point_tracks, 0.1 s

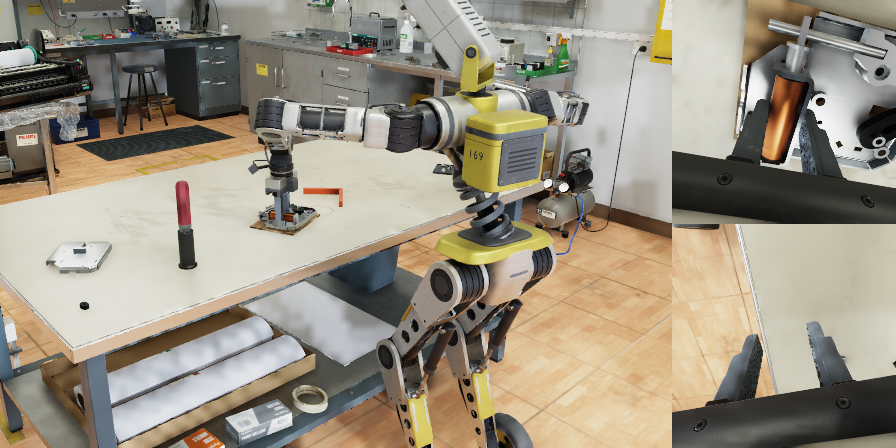R 437 -235 2154, -1 93 37, -73 -26 63, 42. L -156 -29 1952, -1 93 37, 41 -33 85, 28. Base. Camera 730, 1 -93 -37
0: (474.3, 112.8, 2.110)
1: (479.3, 151.6, 2.134)
2: (462.8, 148.0, 2.173)
10: (280.6, 173.5, 1.908)
11: (285.3, 210.4, 1.972)
12: (277.6, 215.7, 1.932)
base: (0.000, 0.000, 0.000)

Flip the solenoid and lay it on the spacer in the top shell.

0: (474.3, 112.7, 2.109)
1: (479.3, 151.6, 2.134)
2: (462.9, 148.0, 2.173)
10: (280.7, 174.8, 1.909)
11: (283.2, 213.1, 1.962)
12: (279.9, 215.3, 1.945)
